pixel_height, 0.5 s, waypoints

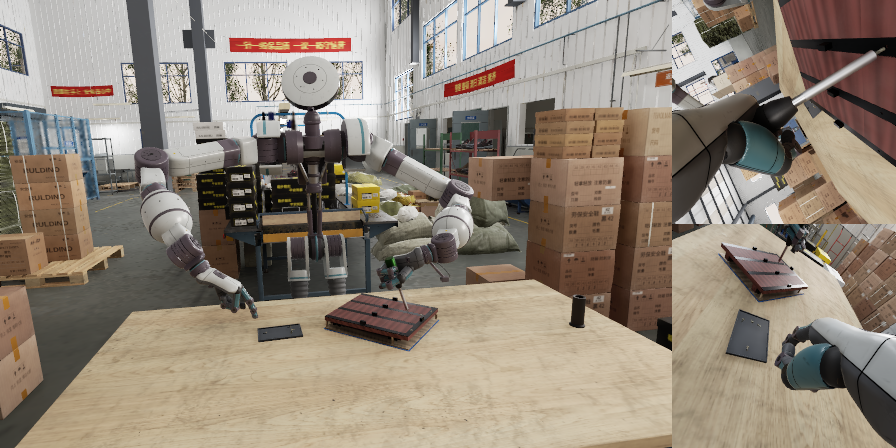R -357 531 1255, 0 100 0, 99 0 -13, 0, tips 44 95 117, 40 136 150, 8 50 80. L 135 444 1297, -64 22 -74, 73 -13 -67, 0, tips 48 -76 128, 30 -50 81, 8 -50 80. Base. Camera 630, -1 19 98, 100 3 0

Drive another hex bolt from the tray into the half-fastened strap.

R229316099t500500500i500500500m500500500 L381282180501500499500t499497498i501493491m499494493 B500500500
